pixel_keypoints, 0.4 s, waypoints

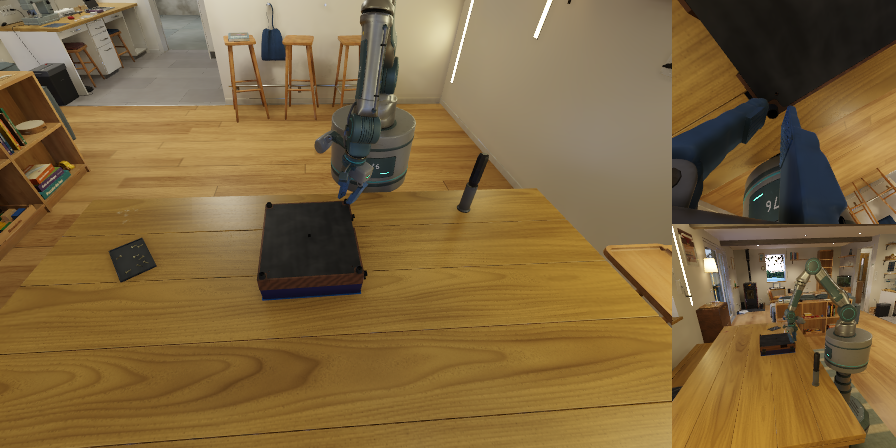R 25 -94 994, -19 62 76, -74 -60 31, 21. Base. Camera 1467, 2 -75 -67

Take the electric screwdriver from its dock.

R516398476 B500500500
